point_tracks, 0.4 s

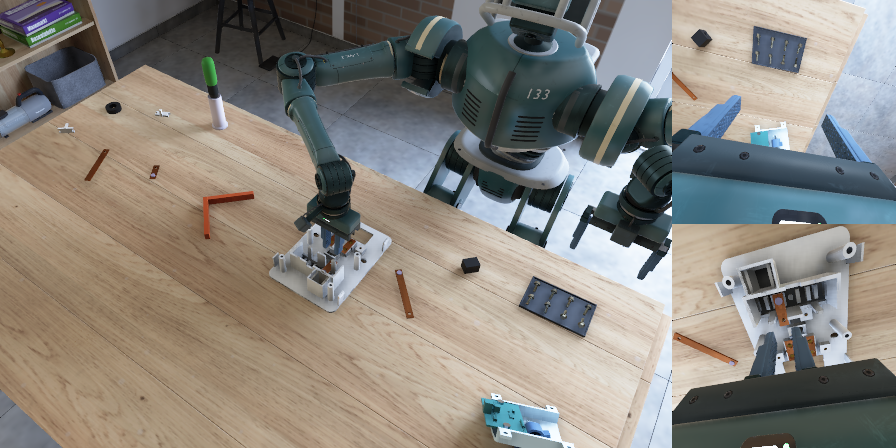R -8 48 1217, -2 67 74, -82 -44 37, 21. L 492 58 968, 0 66 75, 82 43 -38, 110. Base. Camera 1027, 0 -66 -75
0: (332.5, 207.8, 1.127)
1: (339.1, 248.4, 1.209)
2: (324.2, 240.1, 1.224)
10: (635.8, 209.8, 0.878)
11: (645.2, 272.0, 0.943)
12: (572.2, 239.4, 0.993)
base: (0.000, 0.000, 0.000)

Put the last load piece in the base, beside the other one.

0: (332.3, 205.2, 1.122)
1: (339.0, 246.1, 1.204)
2: (324.0, 237.7, 1.219)
10: (635.7, 209.9, 0.878)
11: (645.1, 272.0, 0.943)
12: (572.1, 239.5, 0.993)
